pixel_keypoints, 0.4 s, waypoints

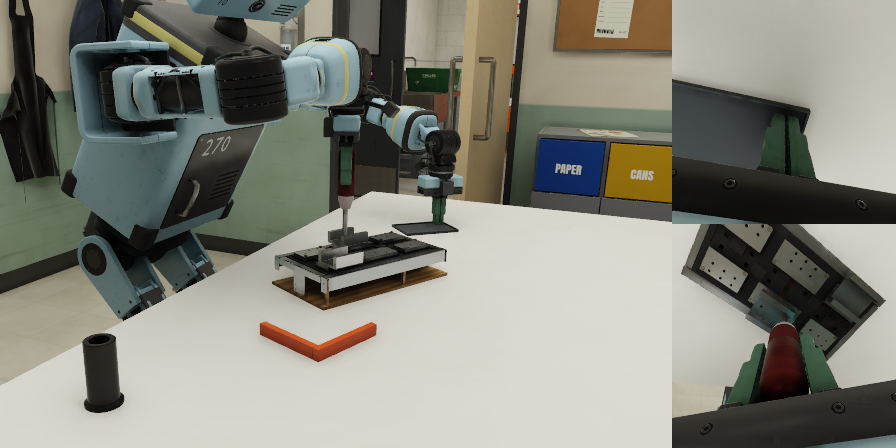R 20 -92 1208, -2 97 25, -6 25 -97, 33. L 275 -11 1668, -2 97 26, 94 -7 32, 2. Base. Camera 422, 2 -97 -25

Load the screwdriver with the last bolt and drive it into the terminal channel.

R511337500510429488510432514 L603428501603493500598494501 B500500500
